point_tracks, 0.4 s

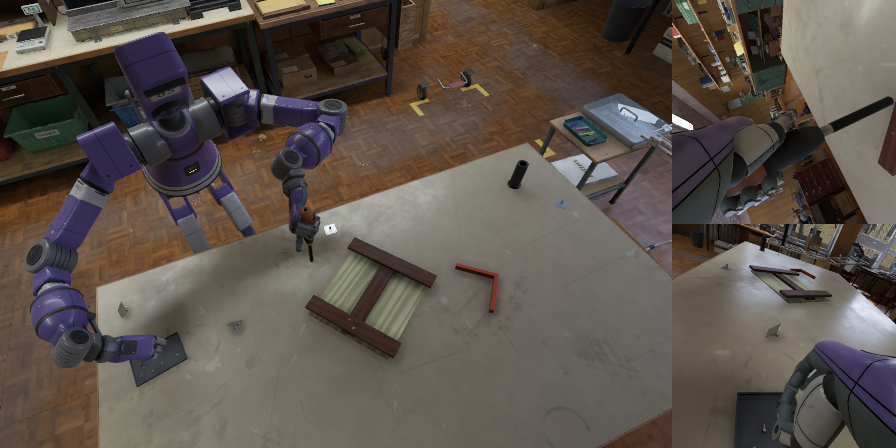R -509 346 1100, 2 40 92, 100 -7 1, 0, tips 18 40 106, 20 52 108, 6 45 64, -10 42 58. L -27 34 998, 83 56 -3, 51 -73 45, 0, tips 65 -96 78, 21 -30 74, 5 -26 66, -11 -25 62. Base. Camera 1119, -5 -61 -79
0: (132.9, 340.7, 0.990)
1: (150.5, 346.2, 1.100)
2: (157.6, 345.6, 1.100)
3: (0.018, 0.040, 0.106)
4: (0.020, 0.052, 0.108)
5: (0.006, 0.045, 0.064)
6: (-0.010, 0.042, 0.058)
10: (285.6, 209.9, 1.002)
11: (326.4, 233.3, 1.002)
12: (322.3, 239.1, 0.993)
13: (0.065, -0.096, 0.078)
14: (0.021, -0.030, 0.074)
15: (0.005, -0.026, 0.066)
16: (-0.011, -0.025, 0.062)
base: (0.000, 0.000, 0.000)

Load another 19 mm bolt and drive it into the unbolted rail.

0: (155.9, 324.2, 0.964)
1: (173.5, 325.9, 1.080)
2: (180.6, 326.6, 1.078)
3: (0.018, 0.043, 0.105)
4: (0.020, 0.050, 0.106)
5: (0.006, 0.045, 0.065)
10: (288.6, 207.9, 0.998)
11: (327.1, 235.3, 1.002)
12: (322.6, 240.6, 0.991)
13: (0.065, -0.096, 0.079)
14: (0.021, -0.030, 0.070)
15: (0.005, -0.029, 0.061)
16: (-0.011, -0.029, 0.057)
